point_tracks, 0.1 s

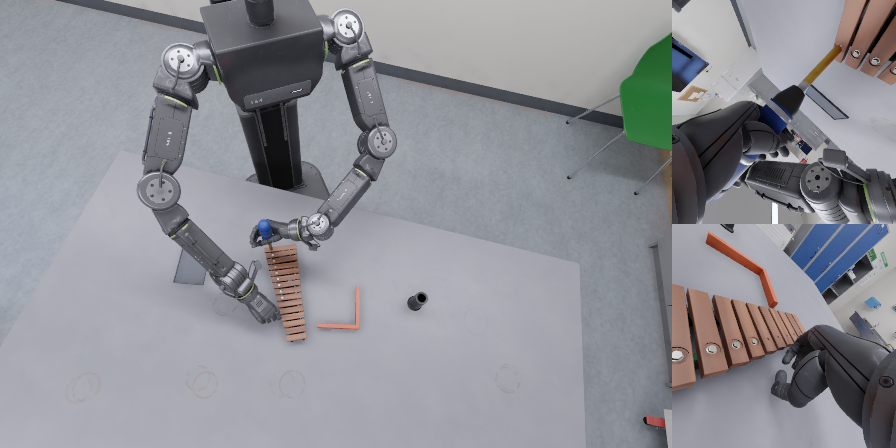R -199 276 1097, 6 48 88, 74 57 -36, 3, tips 14 28 90, 15 51 91, 5 37 62, -8 34 55, -17 33 50. L -235 63 1028, -77 61 -17, 60 61 -51, 0, tips 20 -49 101, 18 -57 103, 4 -36 104, -10 -42 100, -23 -44 91. Base. Camera 1137, 5 -40 -92
0: (262.0, 300.6, 0.992)
1: (268.7, 309.0, 1.101)
2: (273.8, 313.9, 1.093)
3: (0.014, 0.028, 0.090)
4: (0.015, 0.051, 0.091)
5: (0.005, 0.037, 0.062)
6: (-0.008, 0.034, 0.055)
7: (-0.017, 0.033, 0.050)
10: (287.3, 219.6, 1.049)
11: (256.4, 246.8, 1.023)
12: (253.1, 242.4, 1.033)
13: (0.020, -0.049, 0.101)
14: (0.018, -0.057, 0.103)
15: (0.004, -0.036, 0.104)
16: (-0.010, -0.042, 0.100)
17: (-0.023, -0.044, 0.091)
base: (0.000, 0.000, 0.000)

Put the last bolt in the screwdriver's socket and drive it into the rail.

0: (262.1, 300.7, 0.992)
1: (268.7, 309.0, 1.101)
2: (273.9, 314.0, 1.093)
4: (0.014, 0.051, 0.091)
10: (287.6, 220.2, 1.051)
11: (256.8, 247.3, 1.025)
12: (253.5, 242.9, 1.035)
13: (0.020, -0.065, 0.092)
14: (0.017, -0.050, 0.102)
15: (0.004, -0.032, 0.102)
17: (-0.023, -0.043, 0.091)
